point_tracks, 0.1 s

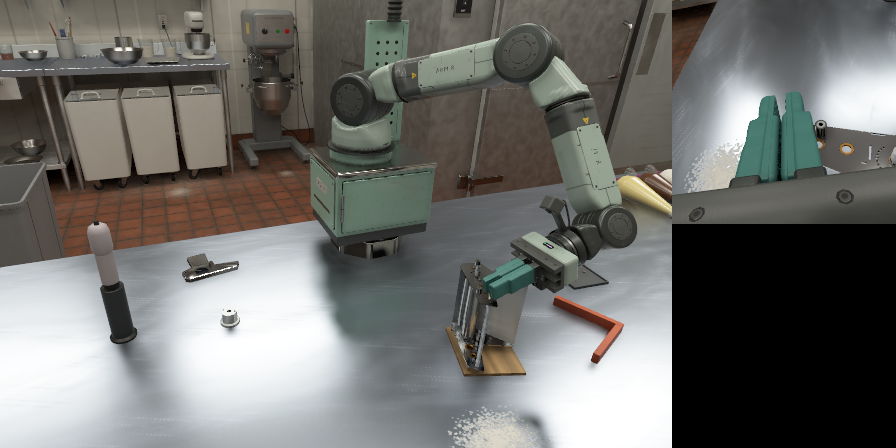R 249 98 712, -89 40 -21, -38 -42 82, 6. Camera 579, 1 -90 -44
0: (553.3, 253.7, 0.737)
1: (498.7, 290.0, 0.701)
2: (487.6, 281.2, 0.723)

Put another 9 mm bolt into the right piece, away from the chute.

0: (553.1, 254.0, 0.738)
1: (497.2, 289.3, 0.705)
2: (488.7, 282.5, 0.721)
